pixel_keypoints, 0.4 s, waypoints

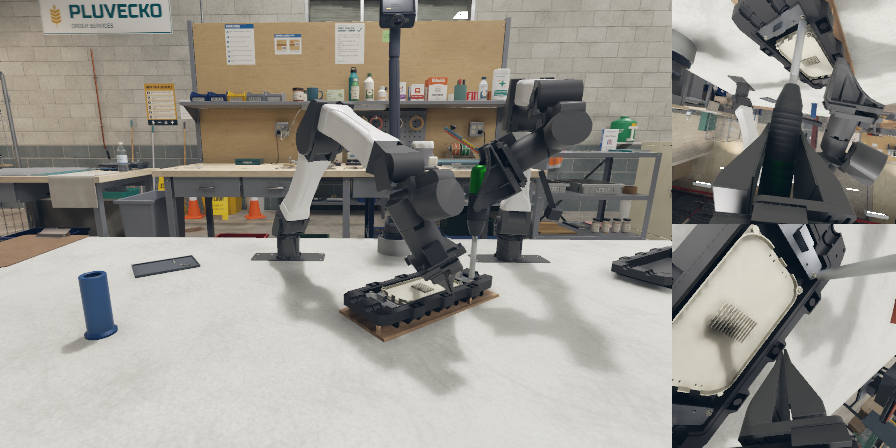R 202 115 656, 51 85 13, 86 -50 -8, 2. L 275 -36 705, -84 49 25, -19 18 -97, 35. Camera 312, 0 -98 -22

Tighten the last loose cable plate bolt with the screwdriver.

R580508500604599501618588499 L699423498642474507638469493
